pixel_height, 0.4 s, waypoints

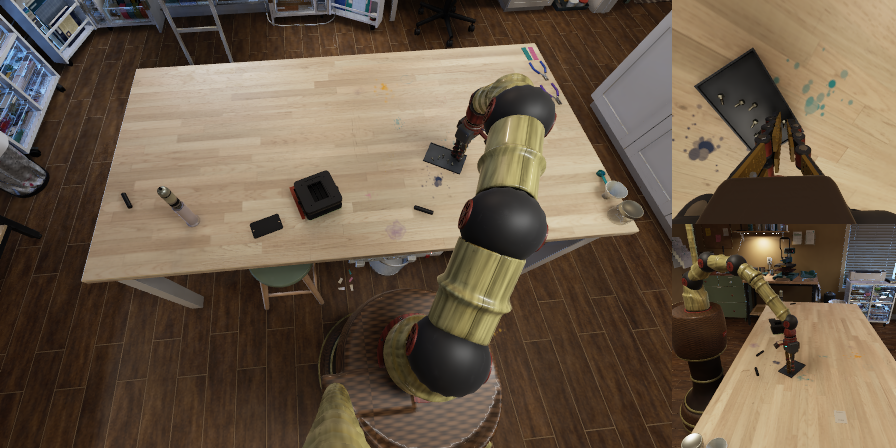R 472 942 725, 10 99 6, 80 -12 58, 8. Base. Camera 966, 0 91 42, 100 0 0

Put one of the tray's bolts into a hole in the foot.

R459147064500503500497
